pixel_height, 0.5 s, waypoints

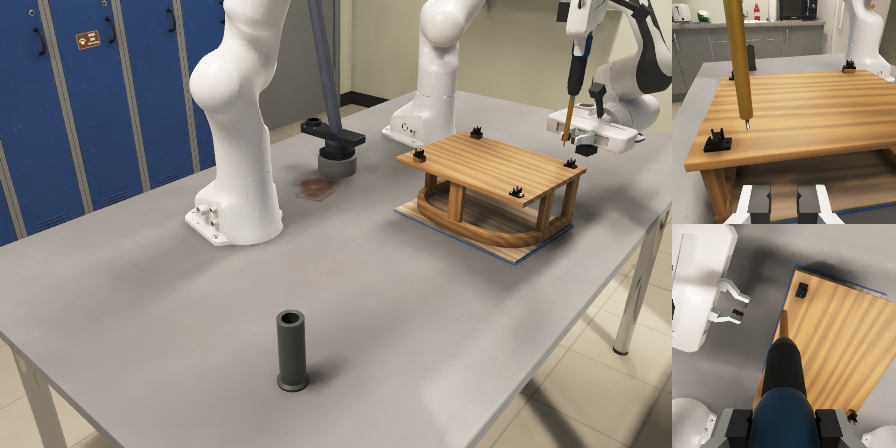R 477 251 1189, 2 100 -1, -50 0 -87, 34. L 517 461 1250, -83 4 -56, -56 1 83, 14. Camera 620, 0 47 88, 100 0 0

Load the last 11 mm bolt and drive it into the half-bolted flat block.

R587051364501500501466 L574131138514501471500
